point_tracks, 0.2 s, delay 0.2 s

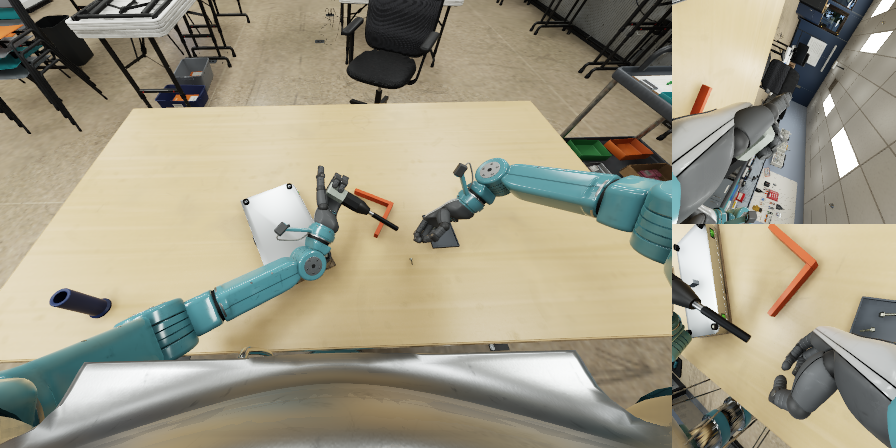R 213 50 581, -58 78 -24, -24 12 96, 3, tips 18 34 107, 18 61 108, 6 43 75. L 22 -118 521, 46 -76 -47, -10 48 -87, 0, tips 66 -94 80, 22 -43 78, 5 -40 76. Base. Head -1 58. Camera 1367, 0 -53 -85
0: (443.5, 206.4, 0.610)
1: (423.6, 243.0, 0.569)
2: (418.0, 243.4, 0.592)
3: (0.018, 0.034, 0.107)
4: (0.018, 0.061, 0.108)
5: (0.006, 0.043, 0.075)
10: (321.6, 212.0, 0.576)
11: (344.8, 171.2, 0.512)
12: (345.3, 168.7, 0.529)
13: (0.066, -0.094, 0.080)
14: (0.022, -0.043, 0.078)
15: (0.005, -0.040, 0.076)
base: (0.000, 0.000, 0.000)
head: (-0.022, 1.007)

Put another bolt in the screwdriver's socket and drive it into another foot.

0: (462.0, 210.9, 0.566)
1: (431.7, 250.1, 0.562)
2: (427.7, 248.2, 0.585)
3: (0.018, 0.034, 0.106)
4: (0.019, 0.061, 0.108)
5: (0.006, 0.043, 0.074)
10: (312.7, 204.7, 0.586)
11: (334.2, 163.7, 0.522)
12: (335.1, 161.5, 0.540)
13: (0.065, -0.095, 0.080)
14: (0.022, -0.044, 0.073)
15: (0.005, -0.042, 0.070)
